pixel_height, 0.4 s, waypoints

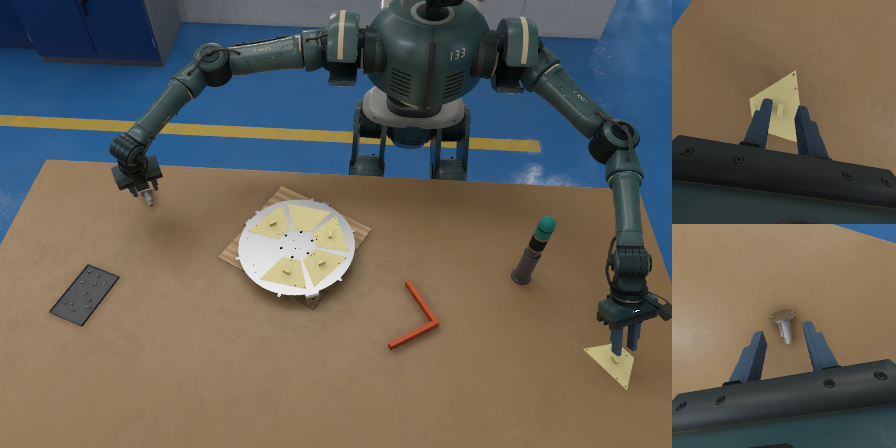R -515 1117 971, -12 96 26, 91 0 42, 44. L 626 1107 509, 15 87 -48, -96 0 -30, 28. Base. Camera 1173, 0 80 61, 100 0 0

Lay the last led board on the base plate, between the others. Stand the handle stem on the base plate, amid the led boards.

R147195018500500500500 L616356020500500500510 B500500500
